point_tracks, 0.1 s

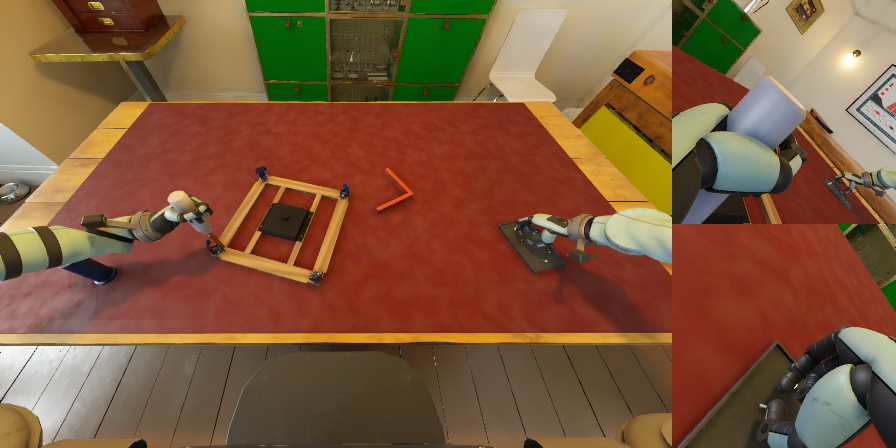R 505 39 603, 0 55 83, -32 -79 52, 2, tips 15 29 90, 15 50 91, 5 37 62. L -251 -10 447, 93 29 -22, -36 79 -50, 0, tips 30 -55 85, 16 -30 59, 4 -29 59. Base. Head 0 46. Camera 542, 0 -55 -84
0: (559.8, 210.7, 0.503)
1: (525.8, 240.8, 0.597)
2: (519.6, 234.0, 0.609)
3: (0.015, 0.029, 0.090)
4: (0.015, 0.050, 0.091)
5: (0.005, 0.037, 0.062)
10: (163.4, 202.0, 0.474)
11: (205.8, 221.9, 0.442)
12: (212.2, 214.1, 0.452)
13: (0.030, -0.055, 0.085)
14: (0.016, -0.030, 0.059)
15: (0.004, -0.029, 0.059)
base: (0.000, 0.000, 0.000)
head: (-0.002, 0.802)

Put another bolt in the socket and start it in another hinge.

0: (556.4, 213.4, 0.511)
1: (523.3, 242.3, 0.606)
2: (516.9, 235.8, 0.617)
3: (0.015, 0.030, 0.090)
4: (0.015, 0.050, 0.092)
10: (159.9, 198.2, 0.464)
11: (202.8, 218.2, 0.432)
12: (209.4, 210.3, 0.442)
13: (0.028, -0.060, 0.082)
14: (0.018, -0.038, 0.045)
15: (0.004, -0.040, 0.047)
head: (-0.004, 0.802)
